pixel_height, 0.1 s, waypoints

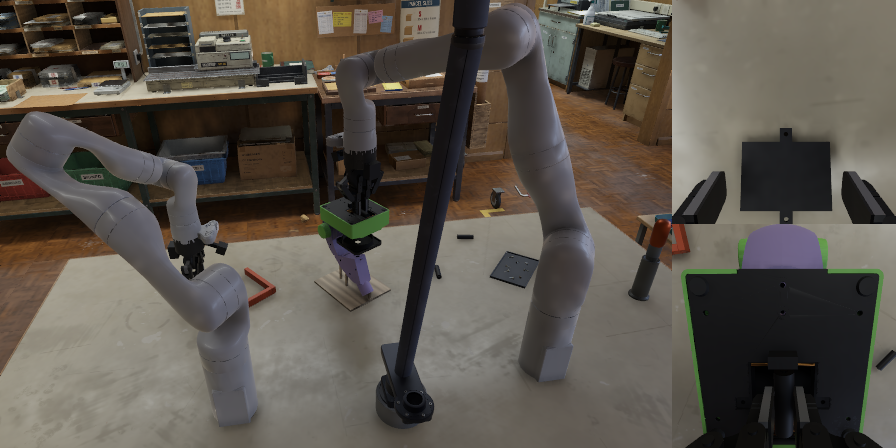R 42 543 1041, 0 100 0, 80 0 60, 13. L -399 777 1068, 0 100 0, 3 0 -100, 78. Camera 813, -2 50 87, 100 3 0

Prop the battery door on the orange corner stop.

R359204266500500500494 L197281028499499501500
